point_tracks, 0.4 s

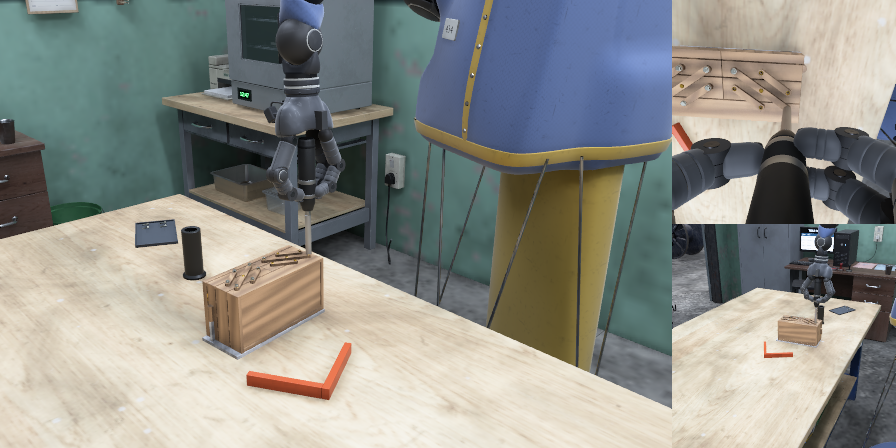R -50 -46 1125, 4 96 28, 66 -23 71, 16, tips 0 -24 159, 15 16 158, -15 13 159. Base. Camera 593, 0 -93 -37
0: (303.0, 127.7, 1.091)
1: (299.4, 198.6, 1.112)
2: (313.6, 194.5, 1.137)
3: (0.000, -0.024, 0.159)
4: (0.015, 0.016, 0.158)
5: (-0.015, 0.013, 0.159)
base: (0.000, 0.000, 0.000)

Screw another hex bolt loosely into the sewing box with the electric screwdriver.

0: (303.2, 129.9, 1.093)
1: (302.7, 199.7, 1.119)
2: (310.8, 197.3, 1.134)
3: (0.000, -0.011, 0.152)
4: (0.015, 0.006, 0.154)
5: (-0.015, 0.006, 0.156)
